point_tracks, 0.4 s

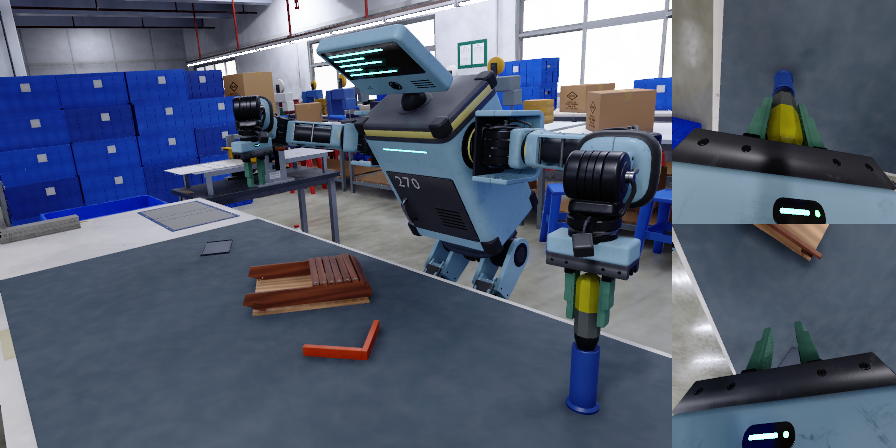R -232 -123 1440, 7 96 27, -69 25 -68, 30. L 375 134 738, 7 96 26, -67 -15 73, 33. Base. Camera 513, -8 -96 -27
0: (250.4, 139.2, 1.408)
1: (262.2, 179.0, 1.458)
2: (248.5, 182.3, 1.423)
10: (591.5, 235.6, 0.707)
11: (568.2, 307.8, 0.757)
12: (605.4, 317.7, 0.719)
base: (0.000, 0.000, 0.000)

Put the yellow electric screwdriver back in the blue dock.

0: (250.5, 139.2, 1.408)
1: (262.2, 179.0, 1.458)
2: (248.6, 182.3, 1.424)
10: (591.5, 235.6, 0.707)
11: (561.0, 305.9, 0.765)
12: (613.6, 319.9, 0.711)
